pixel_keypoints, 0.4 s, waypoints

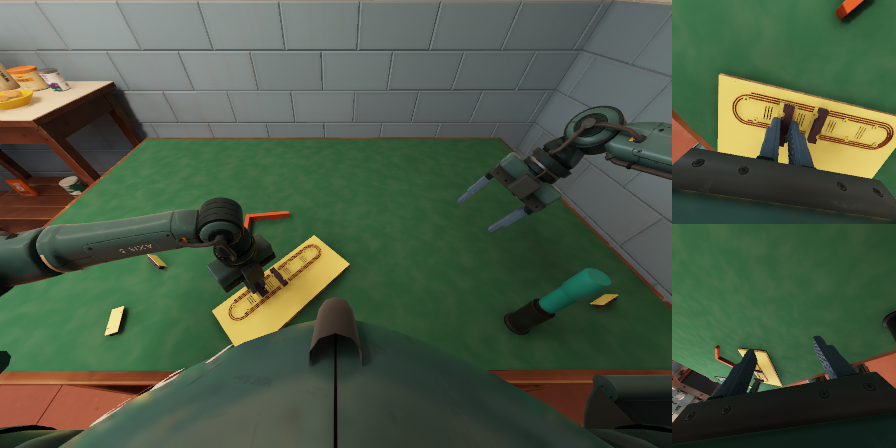R 316 -25 495, -47 59 66, 67 72 -17, 78. L -180 137 507, 0 67 74, 70 -53 48, 12. Base. Head 0 48. Camera 521, 0 -67 -74

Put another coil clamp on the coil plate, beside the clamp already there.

R724430529655466567687516499 L404546512424587504417595516 B499500500 E499500
